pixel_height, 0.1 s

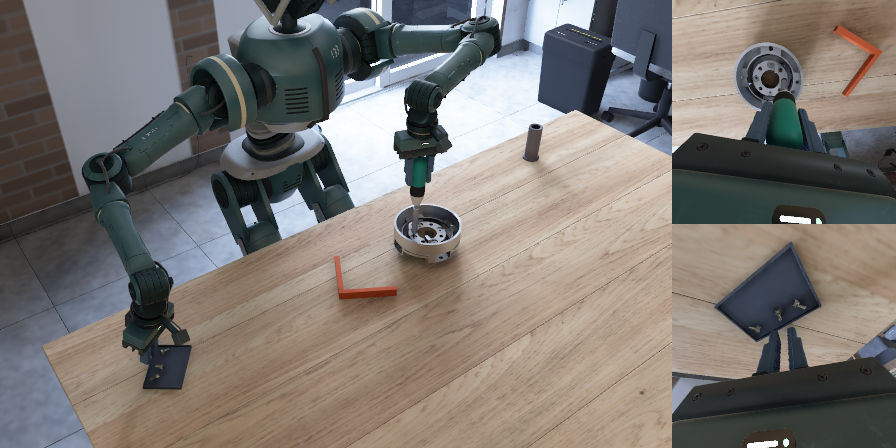R -400 1094 989, -21 97 9, -38 0 -93, 12. L 172 917 1353, -1 100 1, -97 0 -26, 35. Base. Camera 1130, -1 61 79, 100 2 0

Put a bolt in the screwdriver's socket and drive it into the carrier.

R147353037 L417178210500500500481
